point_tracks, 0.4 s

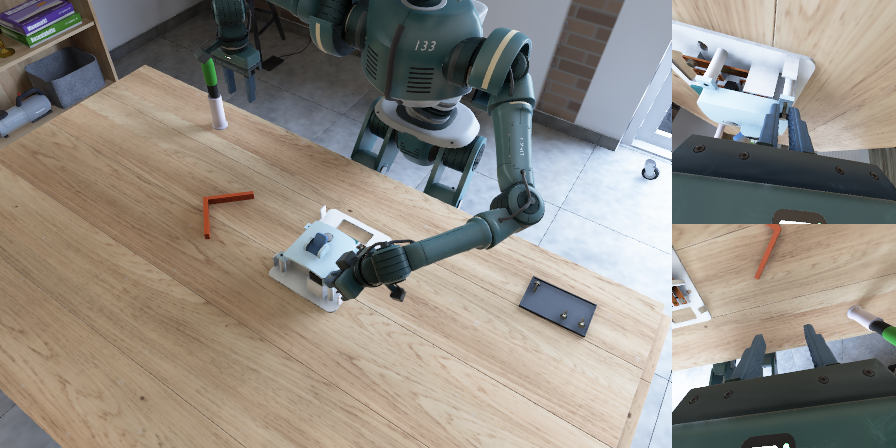R -230 -320 1303, 0 67 75, -82 -43 38, 53. L -5 118 1153, -51 21 84, -59 62 -52, 13. Base. Camera 1027, 0 -66 -75
0: (233.6, 46.3, 1.214)
1: (251.8, 96.4, 1.289)
2: (229.4, 86.3, 1.317)
10: (363.5, 270.3, 1.052)
11: (328.1, 283.4, 1.144)
12: (337.3, 273.0, 1.161)
base: (0.000, 0.000, 0.000)

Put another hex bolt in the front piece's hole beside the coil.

0: (233.6, 46.3, 1.213)
1: (251.8, 96.4, 1.289)
2: (229.4, 86.3, 1.317)
10: (362.8, 270.9, 1.054)
11: (329.4, 281.7, 1.149)
12: (334.9, 275.5, 1.159)
